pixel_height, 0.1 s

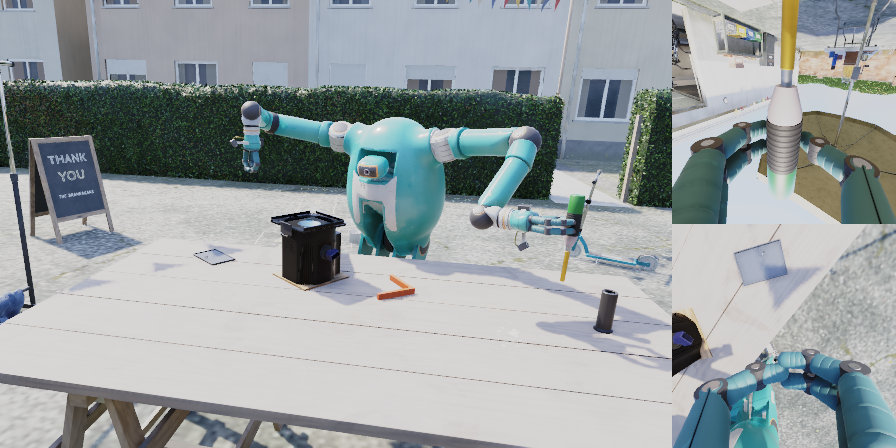R -316 288 1799, 0 100 0, -53 0 85, 0, tips 0 -4 128, 12 3 129, -12 3 130. L 604 291 1140, 76 -10 -65, 65 0 76, 29, tips 0 23 145, 12 -23 146, -12 -23 146. Base. Camera 587, 1 26 97, 100 -3 0

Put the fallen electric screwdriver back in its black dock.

R251172299501500500500t500502498i500499499m500498499 L571225295501500499485t500478491i500518493m500517495 B526512550
